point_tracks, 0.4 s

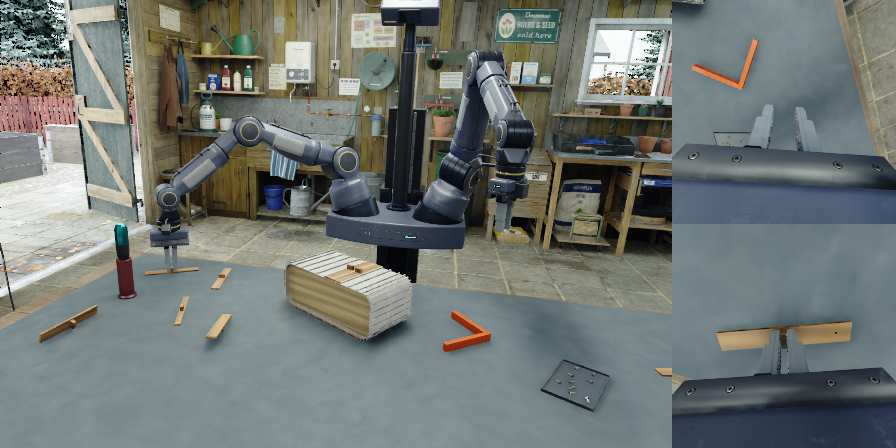R -512 132 1469, -3 96 27, -95 6 -32, 7. L 413 4 1167, -3 96 28, 70 -18 69, 24. Base. Camera 567, 3 -96 -28
0: (168.4, 228.5, 1.437)
1: (175.3, 265.0, 1.474)
2: (166.3, 265.8, 1.465)
10: (508.1, 176.8, 1.134)
11: (505.8, 223.0, 1.182)
12: (497.7, 226.2, 1.152)
base: (0.000, 0.000, 0.000)

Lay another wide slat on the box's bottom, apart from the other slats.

0: (176.9, 218.7, 1.416)
1: (182.6, 256.2, 1.451)
2: (175.8, 256.7, 1.444)
10: (508.0, 176.7, 1.134)
11: (505.8, 223.0, 1.182)
12: (497.6, 226.2, 1.152)
